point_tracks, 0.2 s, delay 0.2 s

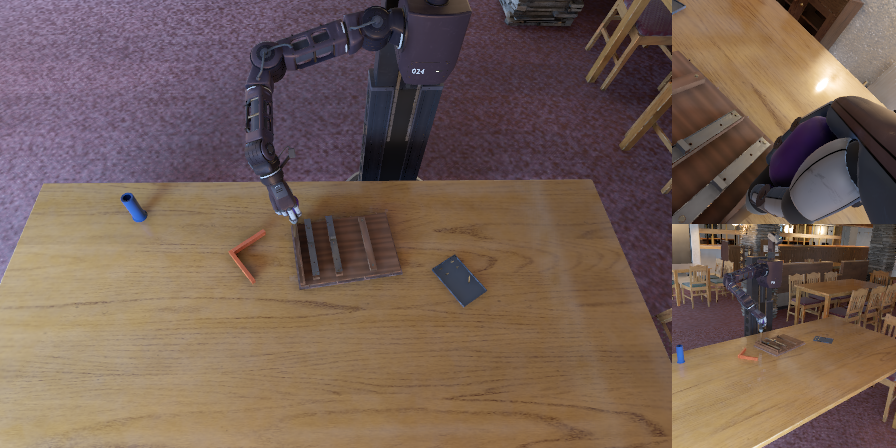R -119 -36 1196, 16 47 87, 41 77 -50, 18, tips 18 23 104, 20 52 105, 4 55 104, -8 36 47, -18 35 43. Base. Camera 1180, 2 -52 -85
0: (282.0, 187.6, 1.092)
1: (291.0, 205.5, 1.206)
2: (295.8, 215.5, 1.187)
3: (0.018, 0.023, 0.104)
4: (0.020, 0.052, 0.105)
5: (0.004, 0.055, 0.104)
6: (-0.008, 0.036, 0.047)
7: (-0.018, 0.035, 0.043)
base: (0.000, 0.000, 0.000)

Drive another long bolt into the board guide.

0: (282.1, 190.5, 1.103)
1: (291.9, 209.2, 1.214)
2: (294.8, 215.4, 1.203)
3: (0.016, 0.052, 0.093)
4: (0.018, 0.041, 0.101)
5: (0.004, 0.042, 0.100)
7: (-0.018, 0.034, 0.043)
